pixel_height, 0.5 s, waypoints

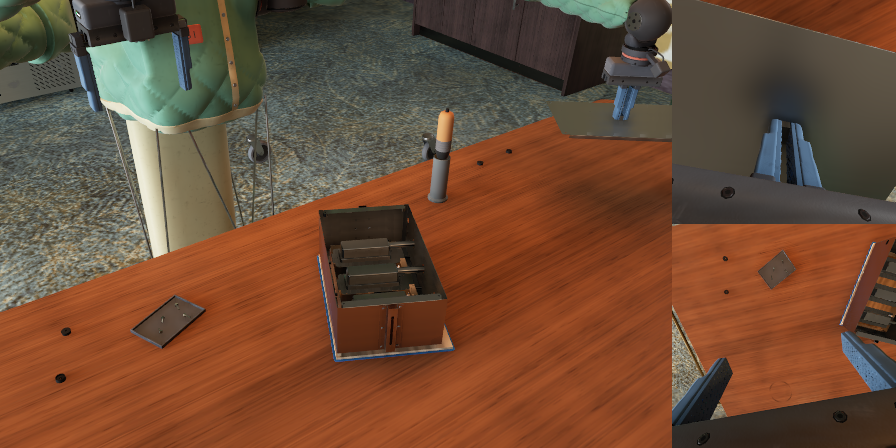R -254 312 765, 0 100 1, 82 -1 57, 110. L 639 576 1277, -1 100 -1, -100 -1 8, 7. Camera 791, 0 57 82, 100 0 0

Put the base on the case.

R179106454503556490500 L592127209500524500493
